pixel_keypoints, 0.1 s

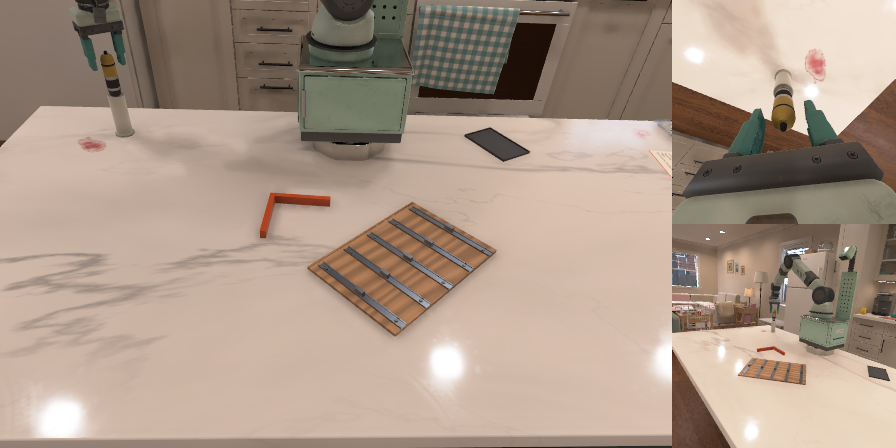R -543 -386 1179, -6 76 64, -77 37 -51, 56. Camera 649, 4 -78 -62

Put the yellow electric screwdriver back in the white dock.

R255157483285233484252242484
